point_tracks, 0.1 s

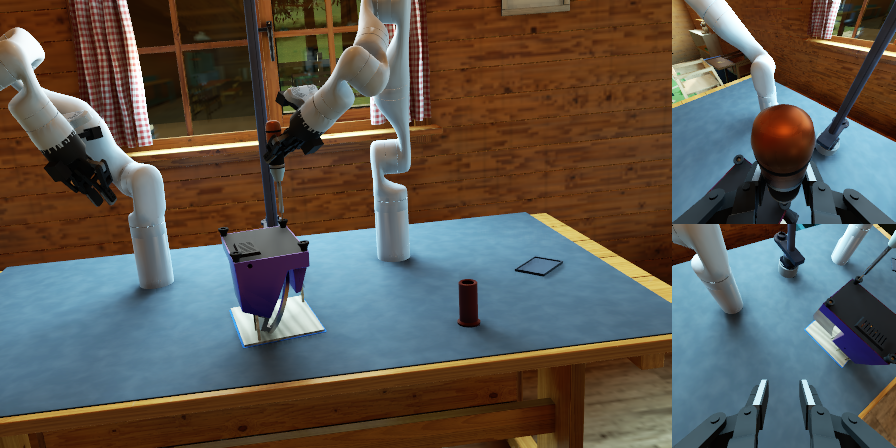R -489 -61 1352, 37 72 59, 88 -7 -48, 33. L -132 -162 1483, -60 44 67, 63 -25 73, 35. Camera 599, -8 -96 -27
0: (63.4, 148.3, 1.281)
1: (90.3, 194.8, 1.365)
2: (108.4, 192.5, 1.339)
10: (306.8, 123.1, 1.403)
11: (285.0, 149.8, 1.503)
12: (268.3, 154.0, 1.463)

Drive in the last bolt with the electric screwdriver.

0: (63.3, 148.3, 1.281)
1: (90.3, 194.7, 1.365)
2: (108.4, 192.5, 1.339)
10: (307.1, 124.5, 1.403)
11: (280.2, 152.4, 1.490)
12: (273.6, 154.0, 1.475)
